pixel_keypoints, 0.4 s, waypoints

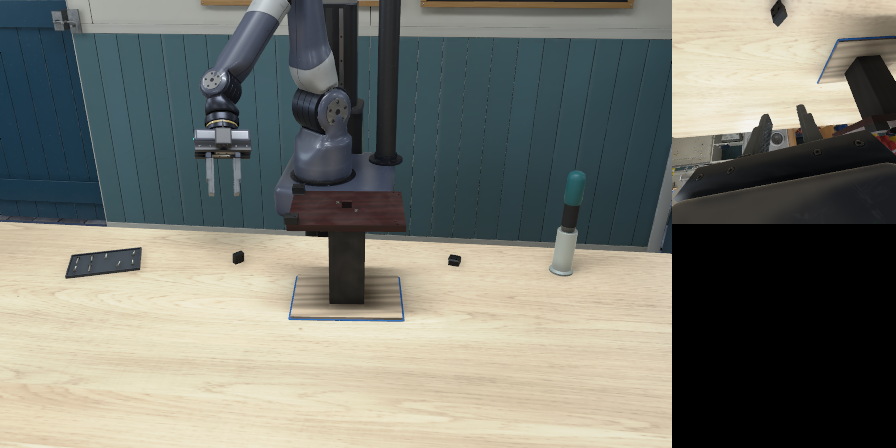R -221 -69 1235, 8 96 -27, 98 -2 22, 38. Base. Camera 649, -1 -90 -43

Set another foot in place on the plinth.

R388398498380488527408482537 B500500500
